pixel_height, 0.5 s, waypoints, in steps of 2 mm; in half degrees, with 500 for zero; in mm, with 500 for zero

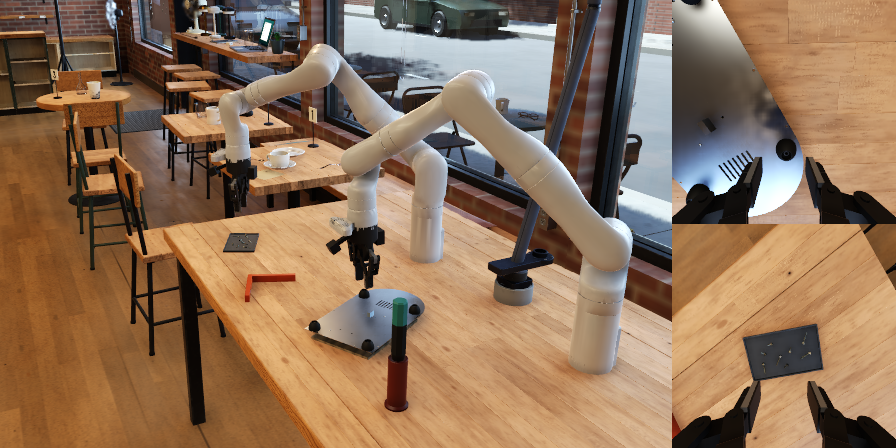R -295 680 2012, 0 100 0, 19 0 98, 50. L 72 730 1584, 4 100 3, -42 -1 91, 46. Camera 1576, 0 35 94, 100 0 0

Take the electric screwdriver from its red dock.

R240202448 L375262478500559502509
